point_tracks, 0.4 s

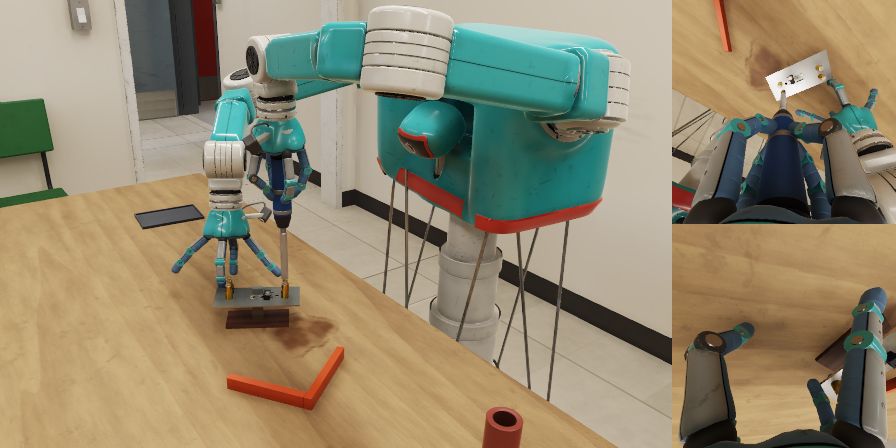R -199 96 1113, -1 99 17, -3 17 -98, 85, tips 0 -49 123, 92 0 112, 0 49 123, -96 0 108. L -89 -50 980, 1 92 40, -91 18 -38, 22, tips 0 15 120, 19 0 121, 0 -20 121, -17 0 122. Base. Camera 1315, 1 -92 -38
0: (225.4, 210.7, 1.092)
1: (232.8, 268.2, 1.165)
2: (220.7, 282.8, 1.061)
3: (0.000, -0.049, 0.123)
4: (0.092, 0.000, 0.112)
5: (0.000, 0.049, 0.123)
6: (-0.096, 0.000, 0.108)
10: (276.3, 119.6, 0.932)
11: (267.8, 194.5, 0.972)
12: (291.9, 190.4, 0.988)
13: (0.000, 0.015, 0.120)
14: (0.019, 0.000, 0.121)
15: (0.000, -0.020, 0.121)
16: (-0.017, 0.000, 0.122)
base: (0.000, 0.000, 0.000)

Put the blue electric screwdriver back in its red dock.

0: (225.6, 210.2, 1.095)
1: (232.9, 267.5, 1.167)
2: (220.9, 282.1, 1.063)
4: (0.096, 0.000, 0.108)
10: (276.3, 120.0, 0.931)
11: (272.2, 194.2, 0.975)
12: (287.7, 191.5, 0.985)
13: (0.000, -0.010, 0.103)
14: (-0.019, 0.000, 0.090)
15: (0.000, 0.019, 0.089)
16: (0.021, 0.000, 0.089)
